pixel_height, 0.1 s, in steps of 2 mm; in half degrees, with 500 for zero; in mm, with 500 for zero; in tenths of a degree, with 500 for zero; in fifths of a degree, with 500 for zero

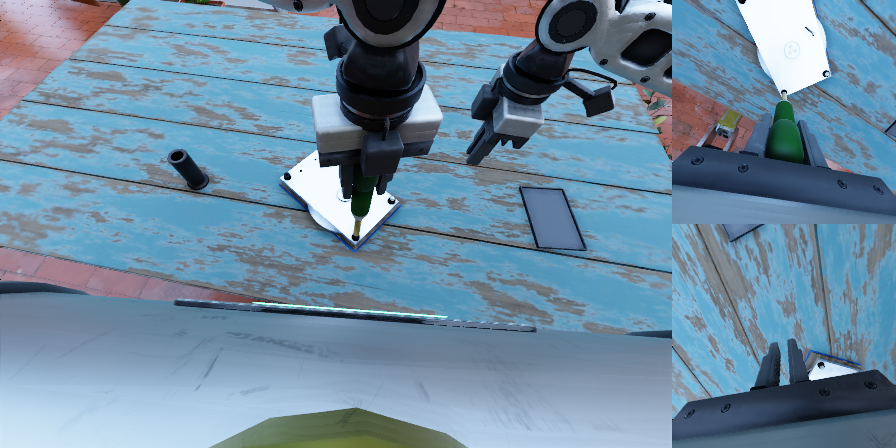R 245 337 302, 0 100 0, -23 0 -97, 12. L 36 271 187, 1 100 -2, 99 -1 15, 34. Base. Head 4 64. Camera 1233, 0 90 44, 100 0 0

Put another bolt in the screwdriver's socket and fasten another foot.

R474152448 L363185482500500500466 B500500500
